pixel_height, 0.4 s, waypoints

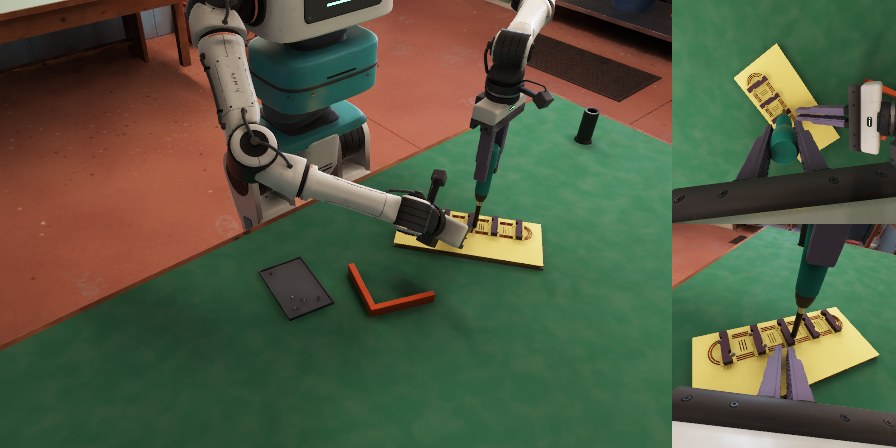R 274 825 992, 50 63 59, 76 0 -65, 8. L 315 685 1019, 0 100 0, -65 0 -76, 35. Base. Camera 854, 1 63 78, 100 -1 0

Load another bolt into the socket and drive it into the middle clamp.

R456232025499500501501 L484170168500500500490
